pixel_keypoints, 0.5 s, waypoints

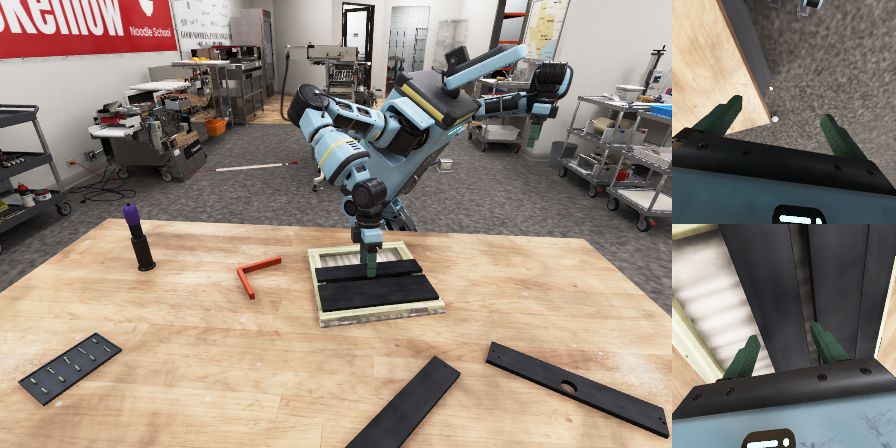R 88 115 954, 1 93 36, 17 35 -92, 71. L 673 -287 1168, -1 88 47, 56 -38 73, 110. Base. Camera 594, 1 -88 -47

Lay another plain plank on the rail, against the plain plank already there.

R531500496527553490536573487
